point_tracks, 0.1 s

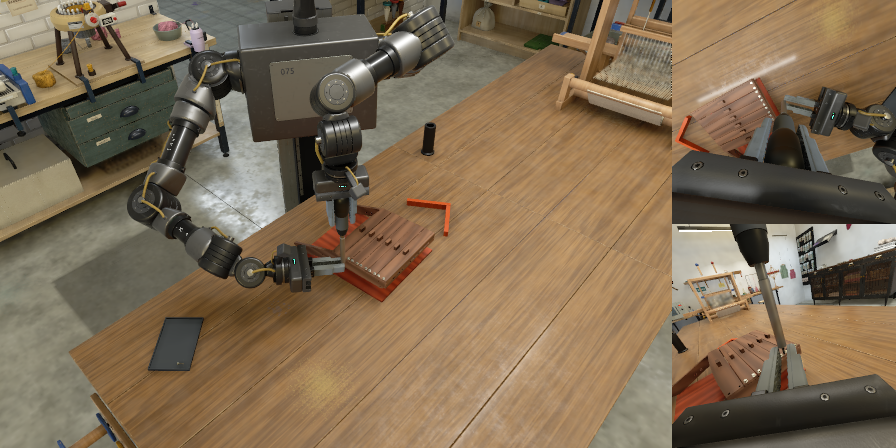R 6 98 1215, 98 -7 17, 17 65 -74, 10. L 13 -13 1118, 3 75 66, -98 14 -11, 35. Base. Camera 1008, -3 -75 -66
0: (287.4, 268.4, 1.195)
1: (336.6, 259.5, 1.226)
2: (338.8, 268.4, 1.204)
10: (339.6, 172.8, 1.038)
11: (328.6, 218.9, 1.115)
12: (353.1, 215.6, 1.121)
base: (0.000, 0.000, 0.000)

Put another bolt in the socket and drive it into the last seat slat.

0: (285.5, 268.6, 1.194)
1: (334.7, 259.8, 1.226)
2: (336.9, 268.6, 1.204)
10: (339.6, 172.3, 1.038)
11: (330.8, 218.2, 1.115)
12: (350.8, 215.4, 1.120)
base: (0.000, 0.000, 0.001)
